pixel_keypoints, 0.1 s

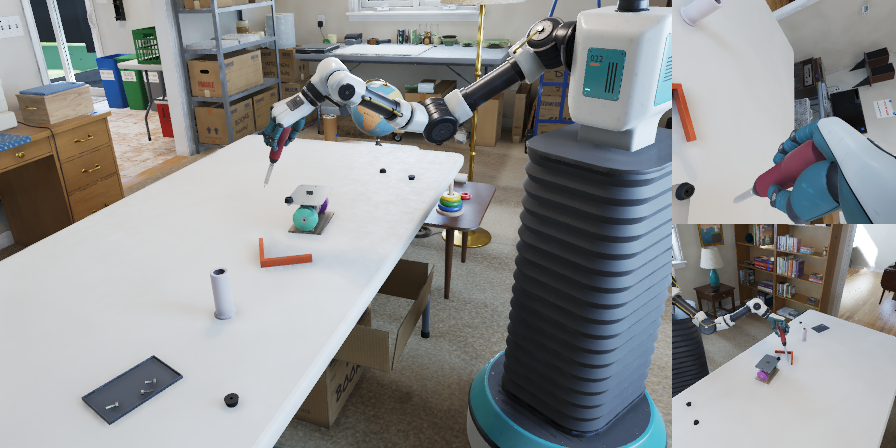R -145 -211 1428, -33 64 69, -78 23 -58, 23, tips 15 30 124, 24 67 125, 6 70 125, -10 43 56, -22 42 51. Base. Camera 682, -4 -90 -43

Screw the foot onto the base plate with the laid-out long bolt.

R452315500449371495439372504t501517495i499492498m500490496r500500500l501499501 B500500500
